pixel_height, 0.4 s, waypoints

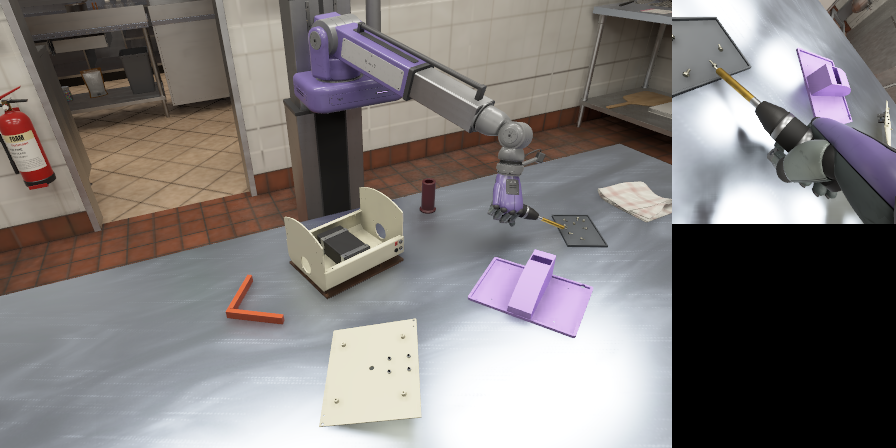R 399 682 1047, -18 93 32, 1 33 -95, 0, tips 37 65 102, 19 31 75, 6 29 74, -8 26 68, -20 28 64. Base. Camera 711, -3 53 84, 100 6 0

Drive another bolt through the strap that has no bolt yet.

R503224020500500500500t498510493i501500477m499500498r499503485l504502496 B500500500
